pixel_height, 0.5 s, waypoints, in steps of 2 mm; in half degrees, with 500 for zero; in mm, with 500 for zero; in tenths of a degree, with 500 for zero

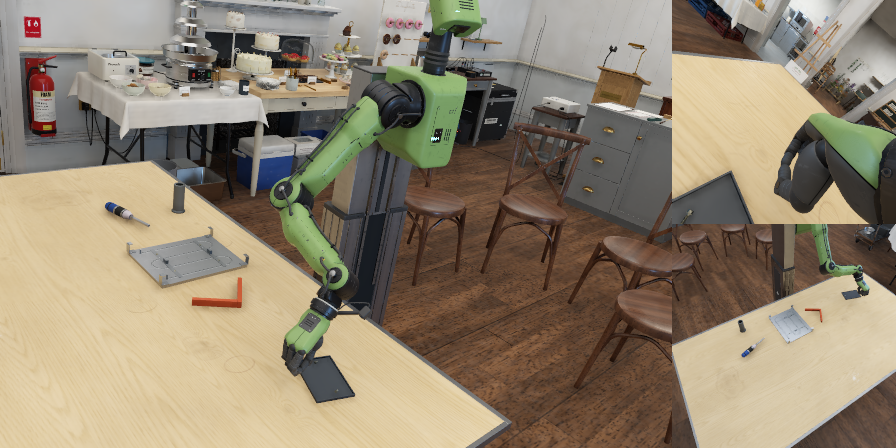R 42 836 1065, -11 99 -3, -57 -9 -82, 0, tips 18 39 106, 19 51 108, 7 45 64, -11 42 57. Base. Camera 1657, 6 40 91, 99 -15 0

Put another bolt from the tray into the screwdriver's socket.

R287378407503506503500t501503498i501496498m500500501r500500500 B500500500
